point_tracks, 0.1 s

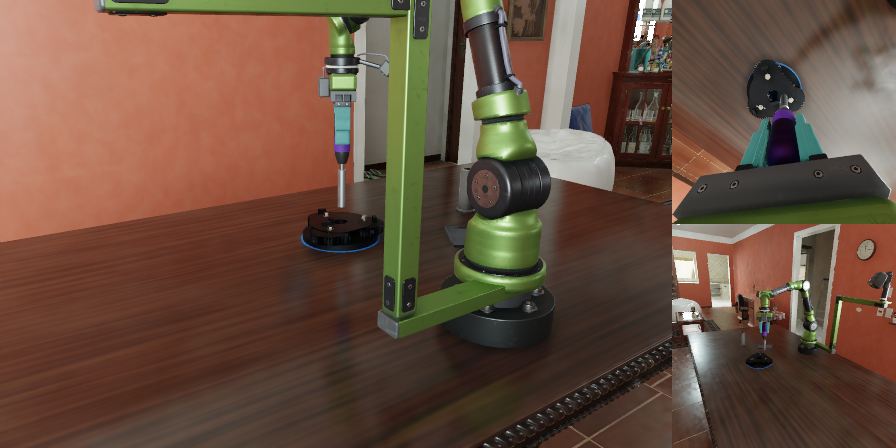R 12 -175 1074, 0 94 33, 5 33 -94, 32. Camera 1175, 0 -94 -33
0: (341.1, 73.3, 1.034)
1: (340.2, 133.1, 1.099)
2: (341.7, 137.8, 1.050)

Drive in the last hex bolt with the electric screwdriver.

0: (356.6, 69.9, 1.053)
1: (355.5, 130.3, 1.103)
2: (356.3, 132.0, 1.084)
